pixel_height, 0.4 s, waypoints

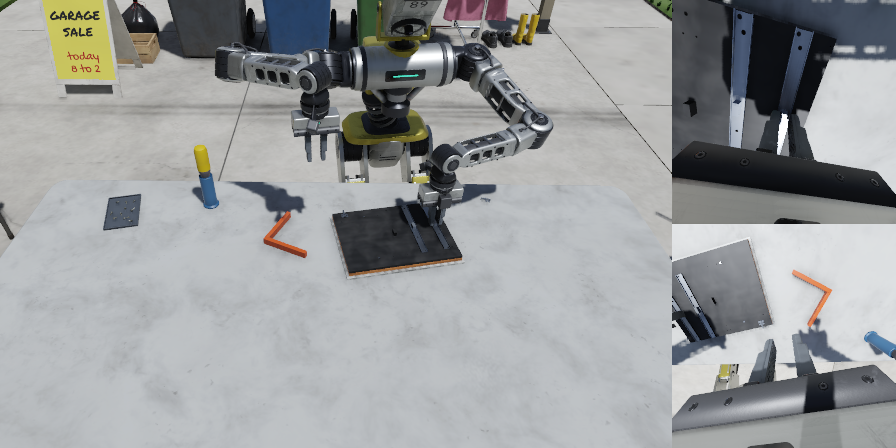R -48 715 1070, -1 100 0, -98 -1 -19, 24. L 284 937 1077, 0 100 0, 98 0 20, 14. Base. Camera 978, 0 66 75, 100 0 0

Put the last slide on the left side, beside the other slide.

R315154263499501499500 L435218044500501500501 B500500500
